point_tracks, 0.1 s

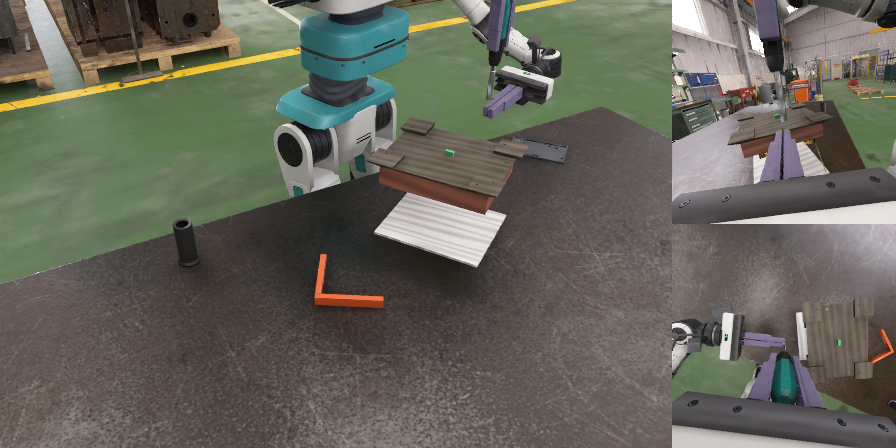R 341 -382 1243, 2 82 58, -69 43 -58, 27. L 351 -257 1340, -69 54 -49, -72 -41 56, 2. Base. Camera 802, 0 -81 -59
0: (505.6, -18.5, 1.173)
1: (502.9, 38.8, 1.256)
2: (491.1, 44.3, 1.229)
10: (517.6, 87.4, 1.399)
11: (485.4, 108.3, 1.346)
12: (493.7, 111.2, 1.334)
base: (0.000, 0.000, 0.000)

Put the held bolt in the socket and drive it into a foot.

0: (506.0, -16.1, 1.174)
1: (499.9, 42.5, 1.249)
2: (494.9, 44.9, 1.237)
10: (517.6, 87.3, 1.399)
11: (485.6, 108.3, 1.345)
12: (493.3, 111.0, 1.334)
